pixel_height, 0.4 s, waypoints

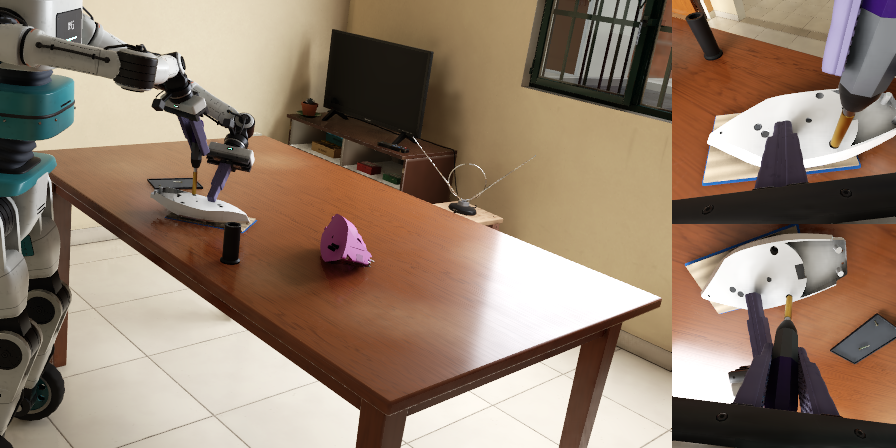R -311 548 2124, 28 89 36, -78 0 62, 29. L -262 668 2087, -20 63 -75, -97 -4 23, 0. Base. Camera 726, 4 32 95, 99 -12 0

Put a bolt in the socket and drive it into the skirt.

R199149175500500500490 L210198049502500500501 B500500500
